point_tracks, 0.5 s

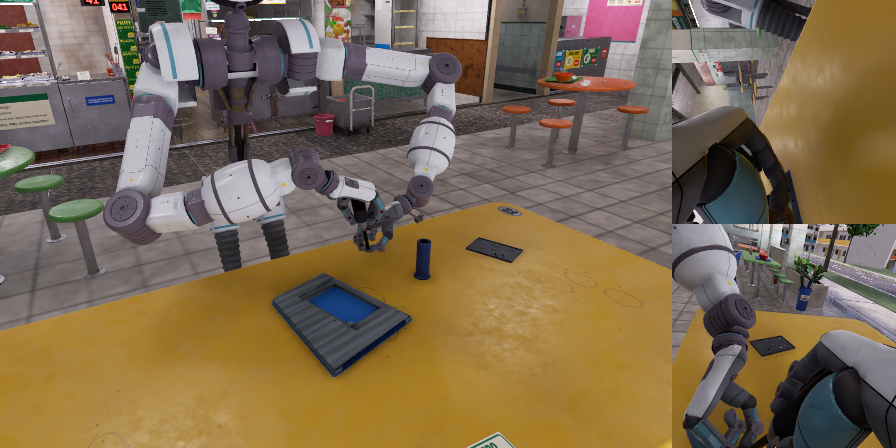R 76 -18 1292, 16 68 71, 99 -15 -8, 24, tips 20 30 153, 33 74 154, 9 77 154. L 97 81 1383, -26 83 -49, 94 11 -31, 0, tips 24 -50 133, 28 -66 135, 9 -55 81. Base. Camera 1458, -3 -91 -42
0: (356.4, 185.0, 1.206)
1: (354.1, 217.8, 1.294)
2: (369.8, 215.4, 1.290)
3: (0.020, 0.030, 0.153)
4: (0.033, 0.074, 0.154)
5: (0.009, 0.077, 0.154)
10: (376.2, 217.3, 1.442)
11: (370.7, 250.6, 1.380)
12: (364.2, 249.7, 1.386)
13: (0.024, -0.050, 0.133)
14: (0.028, -0.066, 0.135)
15: (0.009, -0.055, 0.081)
base: (0.000, 0.000, 0.000)

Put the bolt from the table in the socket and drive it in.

0: (354.9, 178.8, 1.193)
1: (355.3, 212.0, 1.280)
2: (365.8, 210.4, 1.277)
3: (0.024, 0.060, 0.144)
4: (0.031, 0.057, 0.147)
5: (0.008, 0.059, 0.145)
10: (376.2, 217.2, 1.442)
11: (370.6, 250.5, 1.380)
12: (364.2, 249.6, 1.386)
13: (0.024, -0.054, 0.131)
14: (0.028, -0.064, 0.134)
